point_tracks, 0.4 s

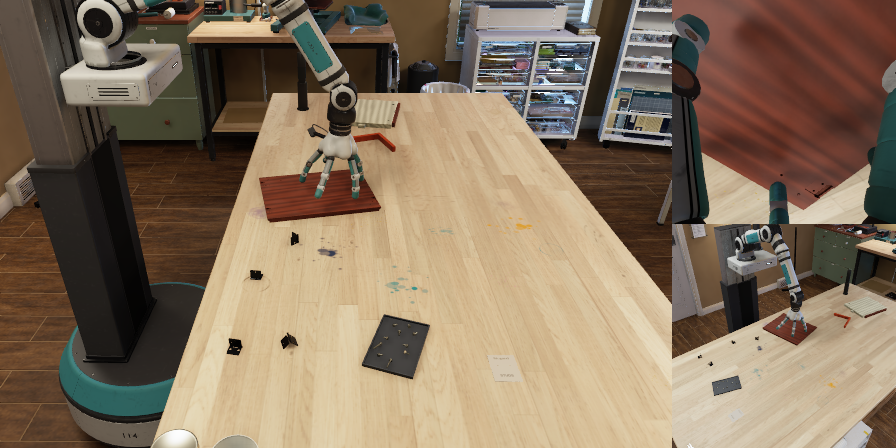R -4 -118 1544, -9 85 52, 99 12 -2, 155, tips 0 -90 147, 111 -36 131, 51 71 147, -52 60 150, -111 -36 131. Base. Camera 1505, 0 -86 -52
0: (337.7, 141.3, 1.482)
1: (302.7, 177.3, 1.545)
2: (364.7, 184.6, 1.542)
3: (0.000, -0.090, 0.147)
4: (0.111, -0.036, 0.131)
5: (0.051, 0.071, 0.147)
6: (-0.052, 0.060, 0.150)
7: (-0.111, -0.036, 0.131)
base: (0.000, 0.000, 0.000)

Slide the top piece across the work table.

0: (338.3, 126.1, 1.460)
1: (301.9, 162.9, 1.523)
2: (365.8, 171.0, 1.521)
4: (0.113, -0.037, 0.129)
5: (0.052, 0.072, 0.147)
6: (-0.053, 0.072, 0.147)
7: (-0.113, -0.037, 0.129)
